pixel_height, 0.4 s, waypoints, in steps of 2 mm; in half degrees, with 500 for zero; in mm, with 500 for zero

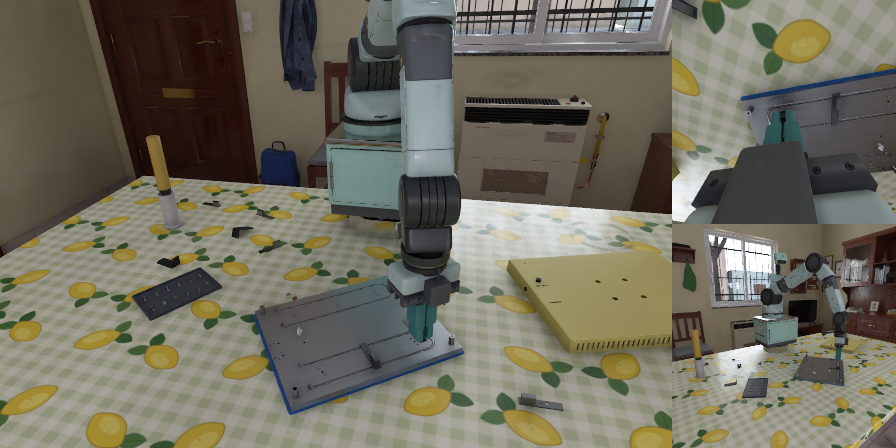R 116 472 535, 1 100 0, -93 1 -37, 7. Camera 1282, -2 46 89, 100 4 0

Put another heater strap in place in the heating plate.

R420334399500500500493
